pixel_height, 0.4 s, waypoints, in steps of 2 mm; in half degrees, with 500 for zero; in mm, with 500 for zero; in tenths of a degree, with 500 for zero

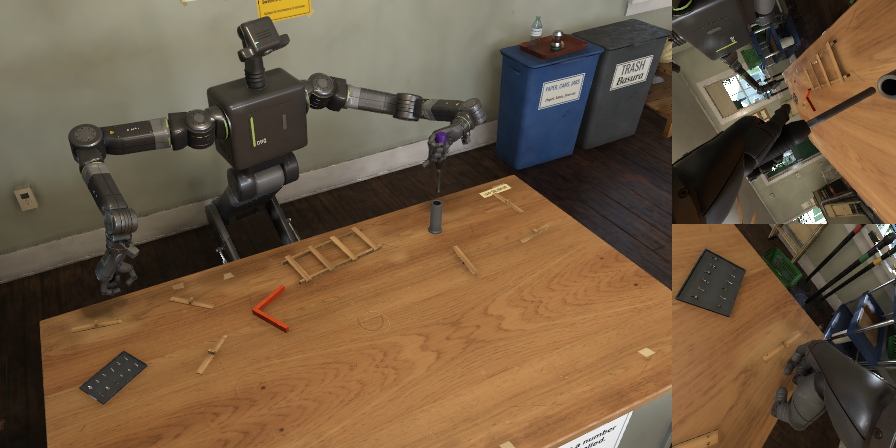R -666 1147 1276, 19 96 20, -80 27 -53, 10, tips 17 29 106, 18 65 108, 7 44 74, -10 40 66, -22 39 59. L 278 951 1573, -9 34 -94, 99 -6 -11, 0, tips 63 -97 79, 21 -40 87, 5 -32 76, -10 -30 69, -29 -47 76. Base. Camera 2001, -3 59 80, 100 5 0

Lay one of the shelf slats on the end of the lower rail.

R091315395481542526500t500500500m500500500r500500500l500500500 L440163525501500500500t501501501i500500496m500499495r499499497l500500499 B500500500
